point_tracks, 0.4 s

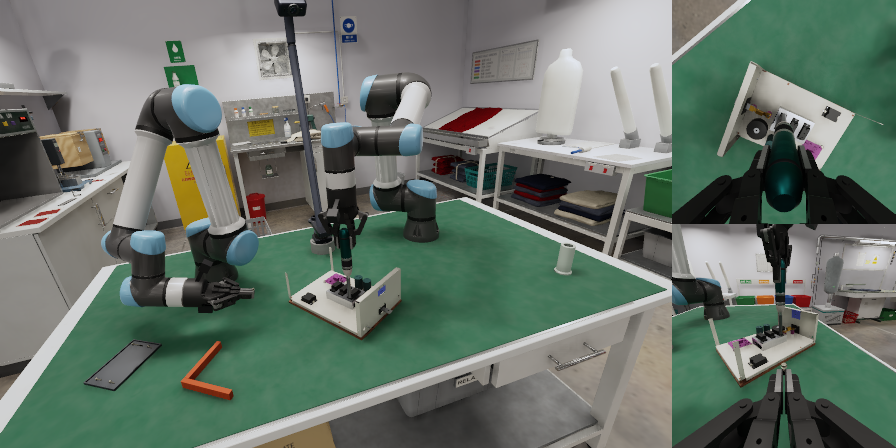R -247 189 869, 99 5 15, 12 37 -92, 2. L 24 42 859, 8 92 37, -96 -3 29, 30. Camera 1360, -8 -92 -38
0: (197.2, 291.7, 0.850)
1: (244.4, 290.3, 0.879)
2: (243.3, 294.9, 0.859)
10: (340.7, 195.7, 0.815)
11: (335.1, 238.1, 0.866)
12: (353.1, 239.0, 0.852)

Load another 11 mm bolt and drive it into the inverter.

0: (197.3, 291.7, 0.850)
1: (244.4, 290.5, 0.878)
2: (243.3, 294.7, 0.860)
10: (340.6, 193.4, 0.812)
11: (336.7, 236.2, 0.863)
12: (351.1, 236.8, 0.851)
